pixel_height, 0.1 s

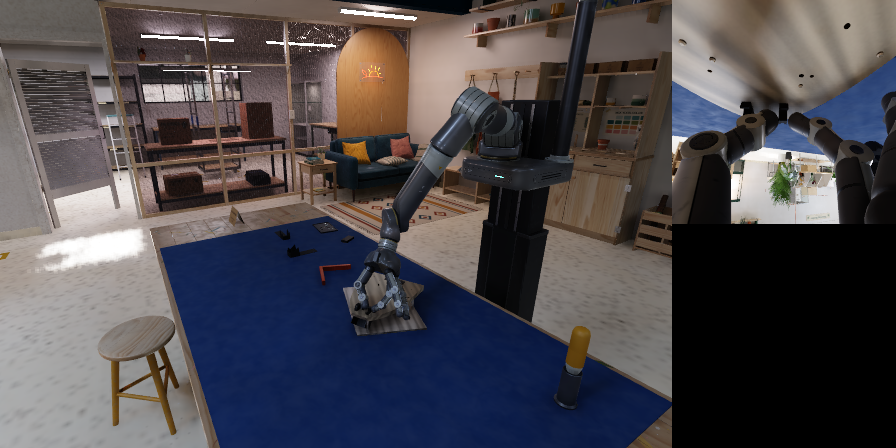R 95 604 977, -31 80 -52, 84 -2 -54, 10, tips 0 -19 175, 30 105 171, 0 15 177, -30 105 171. Base. Camera 690, -1 33 94, 100 2 0

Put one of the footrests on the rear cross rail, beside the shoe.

R370302090500500500501t500499500i500499500m500500500r500499501 B500500500
